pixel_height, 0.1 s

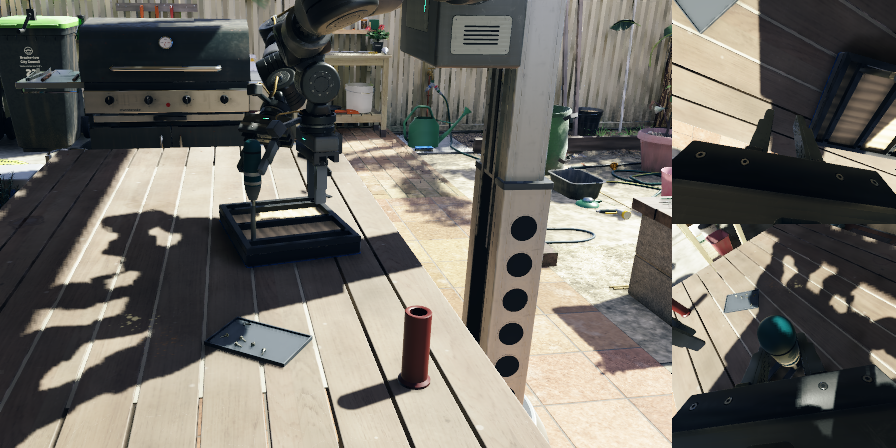R -164 342 1275, -28 63 -72, -93 -1 36, 36. L -30 362 1160, 0 100 0, -35 0 94, 28. Base. Camera 543, 1 34 94, 100 -2 0

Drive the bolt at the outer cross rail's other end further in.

R251166201500500500464 L316193181 B500500500
